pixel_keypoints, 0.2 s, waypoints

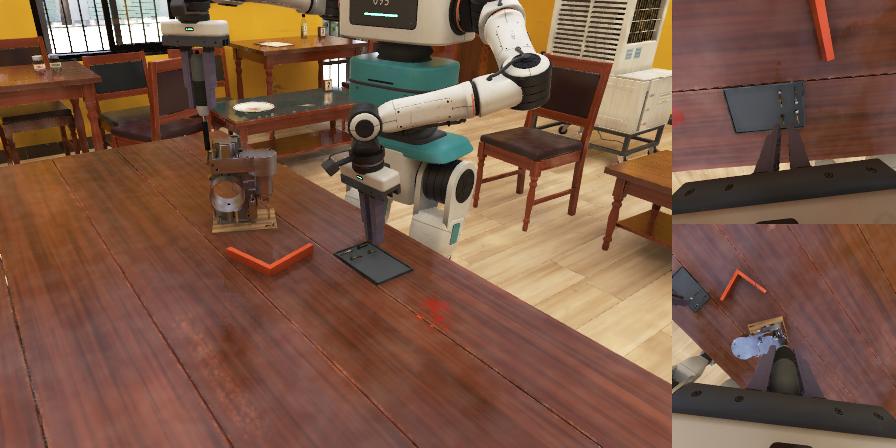R -288 -262 1116, -1 90 43, -98 -10 19, 30. L 83 26 1104, 11 84 53, -63 -35 69, 13. Base. Camera 553, 1 -90 -44

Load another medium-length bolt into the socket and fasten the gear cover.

R361233502372320505363319499 B500500500
